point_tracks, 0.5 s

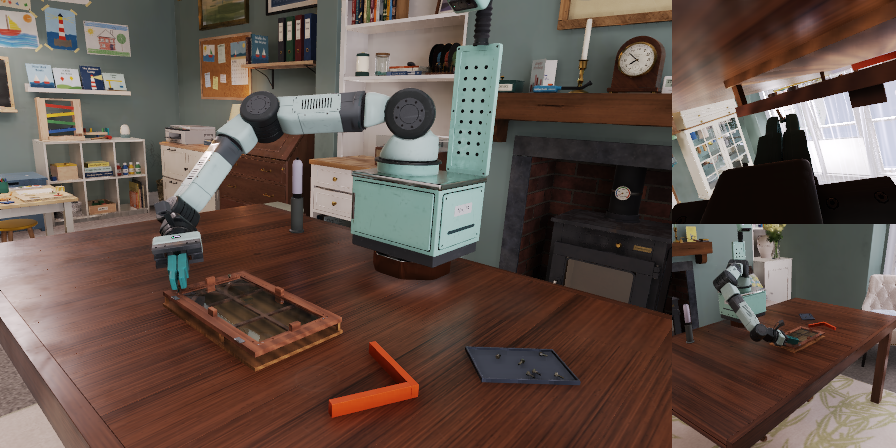R -305 108 904, 26 56 -78, 96 -14 22, 6. Camera 395, 3 -97 -25
0: (177.3, 242.0, 0.998)
1: (170.2, 280.1, 0.901)
2: (184.1, 277.8, 0.907)

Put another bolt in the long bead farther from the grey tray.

0: (177.2, 243.6, 0.998)
1: (171.7, 281.6, 0.902)
2: (182.5, 279.8, 0.906)
